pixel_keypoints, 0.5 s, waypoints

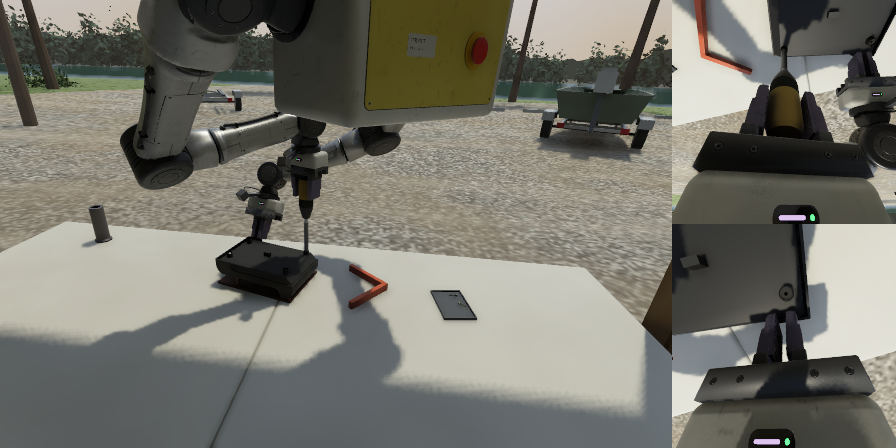R -221 30 1035, -21 98 -6, -93 -18 33, 9. L -74 -80 894, -3 92 39, -82 -25 52, 37. Base. Camera 1287, 3 -92 -40

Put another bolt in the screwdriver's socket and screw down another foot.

R433460500430522501419518504 L469372494463442492477448497 B500500500
